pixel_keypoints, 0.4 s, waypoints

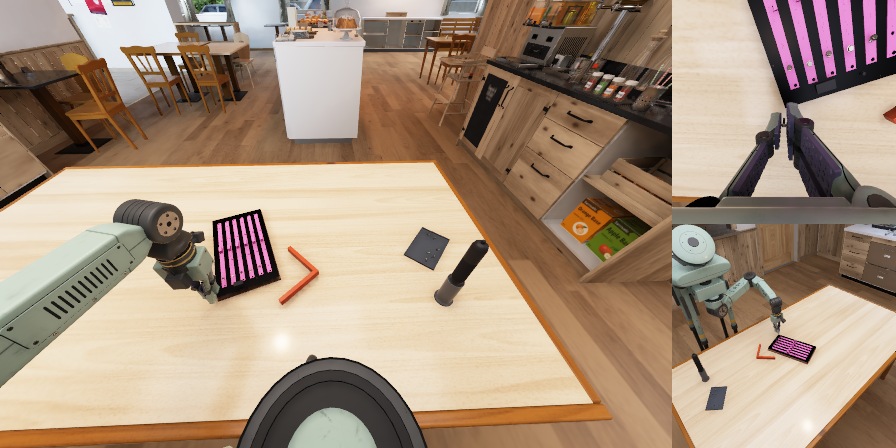R -313 169 551, 0 71 71, 100 -5 6, 6. Base. Head -2 45. Camera 567, 0 -71 -71

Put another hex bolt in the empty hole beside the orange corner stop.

R355554513374594518379599504
